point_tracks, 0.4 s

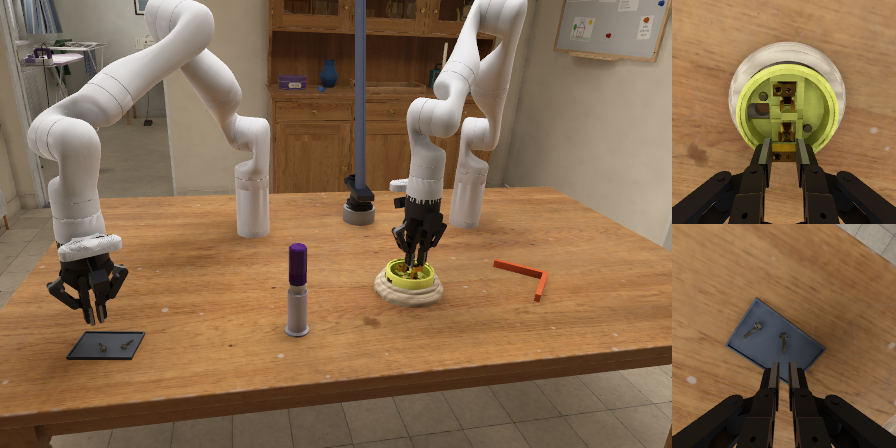R -431 154 858, -4 92 39, -77 21 -60, 9. L 180 71 1078, -4 92 40, 90 -13 41, 22. Camera 578, 4 -92 -39
0: (82.8, 249.0, 0.811)
1: (102.1, 306.8, 0.866)
2: (84.9, 312.0, 0.850)
10: (421.5, 204.9, 1.030)
11: (423.2, 253.2, 1.087)
12: (407.4, 256.3, 1.069)

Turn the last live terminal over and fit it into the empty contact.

0: (83.2, 249.2, 0.812)
1: (102.7, 306.9, 0.867)
2: (85.1, 312.2, 0.850)
10: (421.8, 206.7, 1.032)
11: (419.3, 255.6, 1.084)
12: (411.9, 257.1, 1.076)
